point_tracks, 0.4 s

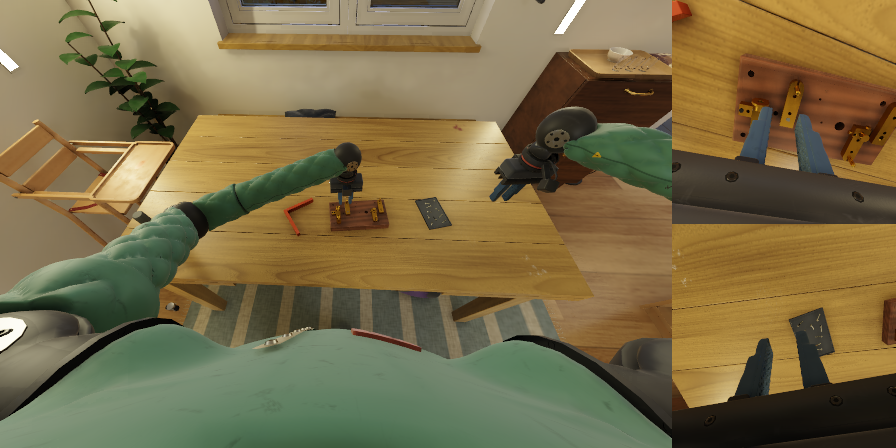R 467 -79 635, -1 54 84, -100 5 -4, 26. L 35 -90 857, 1 54 84, 100 -6 3, 26. Camera 763, 0 -54 -84
0: (531.3, 162.6, 0.534)
1: (507.6, 194.7, 0.636)
2: (491.8, 195.5, 0.634)
10: (345.3, 177.2, 0.756)
11: (350.2, 199.2, 0.858)
12: (338.3, 199.8, 0.857)

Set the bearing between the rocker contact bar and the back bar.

0: (530.9, 162.5, 0.533)
1: (507.4, 194.6, 0.635)
2: (491.6, 195.4, 0.633)
10: (316.8, 176.5, 0.758)
11: (325.7, 198.9, 0.859)
12: (312.3, 198.7, 0.860)
